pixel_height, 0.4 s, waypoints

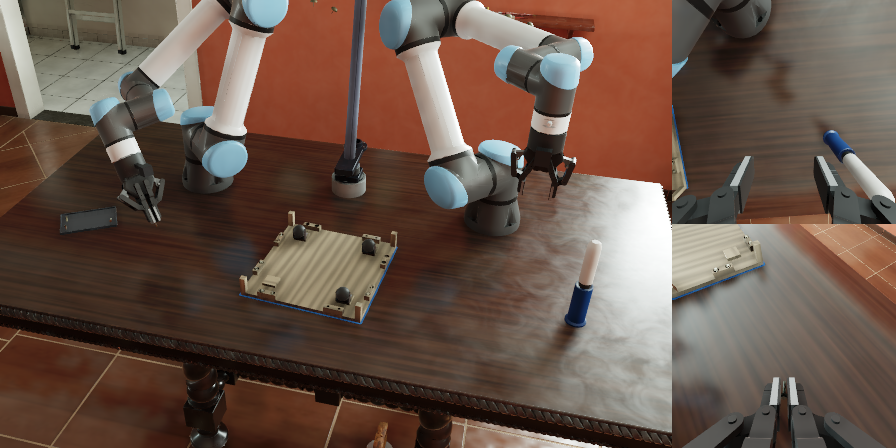R -456 963 1468, 39 81 -43, -74 0 -67, 6. L 448 799 1324, 0 100 1, 94 0 -33, 56. Camera 1075, 0 56 83, 100 -1 0

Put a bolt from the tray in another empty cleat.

R178227111511492512494 L536187276500500501500
